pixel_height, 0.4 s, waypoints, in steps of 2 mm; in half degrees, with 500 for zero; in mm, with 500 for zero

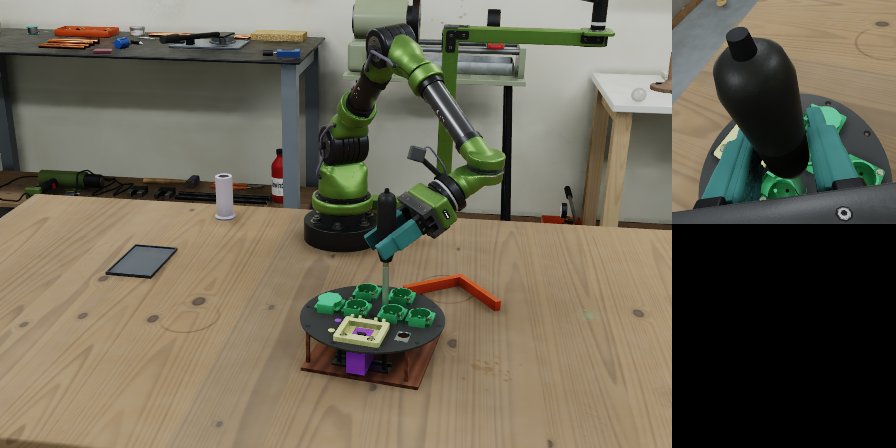R 74 522 1262, -80 51 -33, -36 3 93, 36. Camera 1466, 0 36 93, 100 -1 0

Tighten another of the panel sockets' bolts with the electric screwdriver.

R371239470477501488464
